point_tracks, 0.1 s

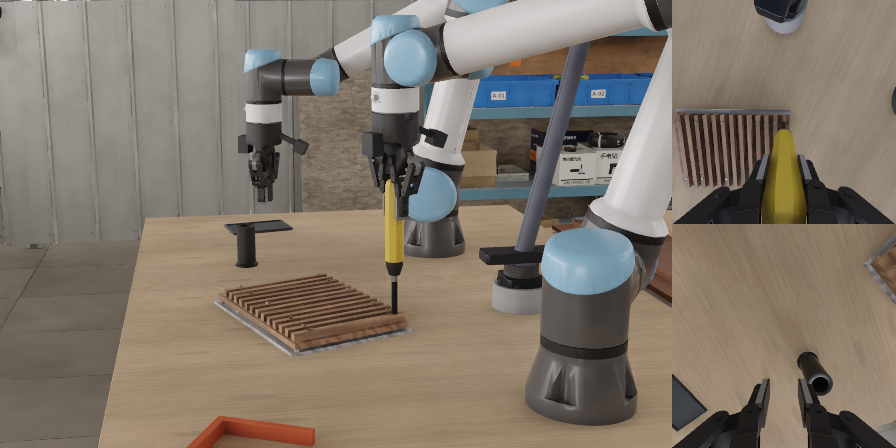R -151 -69 2007, 0 97 22, -27 22 -94, 30. L 97 -35 1530, 2 97 24, 50 20 -84, 29. Camera 539, 0 -97 -23
0: (263.1, 134.4, 1.980)
1: (268.1, 188.3, 2.030)
2: (260.1, 192.6, 1.983)
10: (394.2, 128.3, 1.501)
11: (402.8, 204.5, 1.510)
12: (386.2, 199.0, 1.551)

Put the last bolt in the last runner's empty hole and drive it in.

10: (394.2, 130.0, 1.501)
11: (401.2, 205.6, 1.514)
12: (387.8, 201.2, 1.547)
